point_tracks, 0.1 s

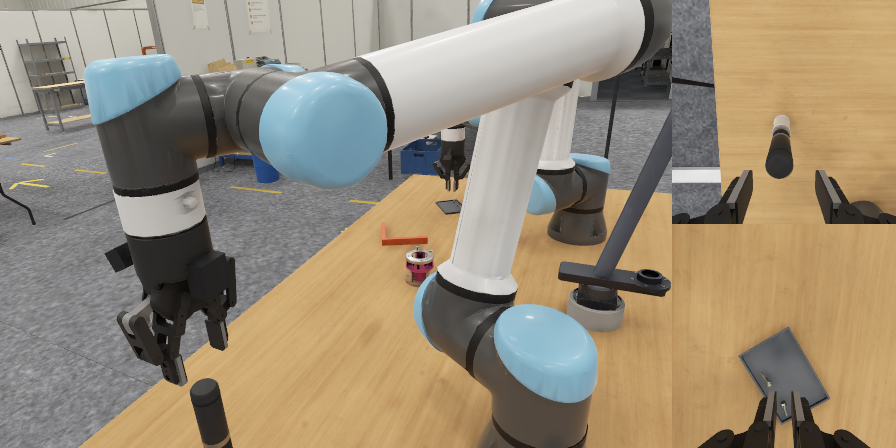R 390 -135 1544, 7 94 35, -91 -8 41, 13. L -151 135 498, 7 92 39, 49 -38 79, 56. Camera 586, -8 -92 -38
0: (451.7, 147.2, 1.502)
1: (456.2, 182.9, 1.537)
2: (446.1, 182.5, 1.551)
10: (171.9, 248.5, 0.451)
11: (219.4, 328.3, 0.528)
12: (168.5, 369.7, 0.468)

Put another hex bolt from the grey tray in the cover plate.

0: (452.9, 150.8, 1.521)
1: (457.1, 185.6, 1.560)
2: (447.2, 185.0, 1.574)
